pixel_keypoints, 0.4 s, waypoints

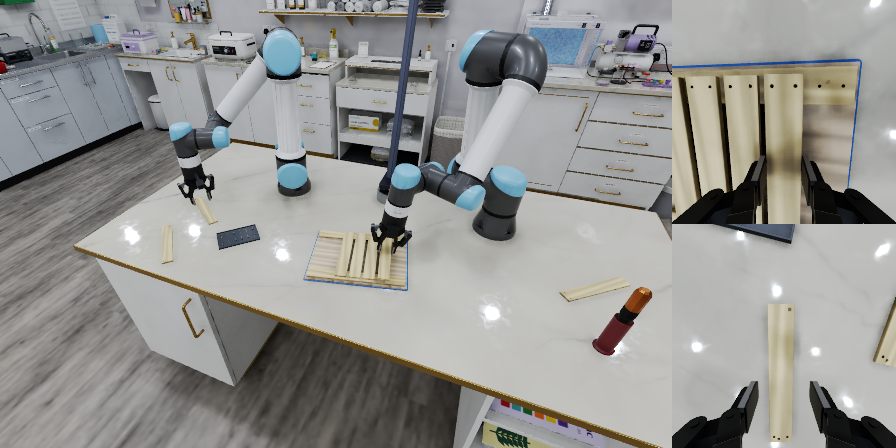R -538 -105 1377, 2 80 60, -83 35 -44, 54. L 170 76 1155, -11 78 62, 98 19 -6, 36. Camera 805, -3 -80 -60

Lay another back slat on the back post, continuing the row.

R357419500 L557491502556536502542532501
